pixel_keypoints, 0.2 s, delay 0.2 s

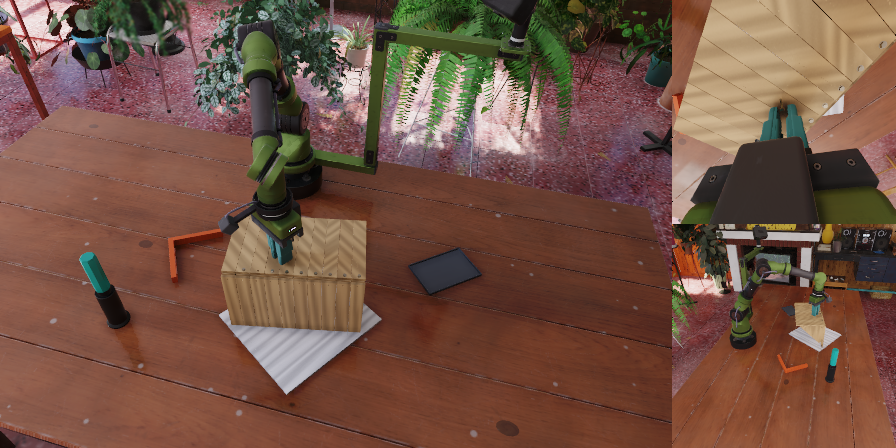R -106 58 942, 3 69 72, 67 52 -52, 12. Camera 887, 2 -72 -70

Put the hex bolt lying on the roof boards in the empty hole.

R438478502442539498448548505
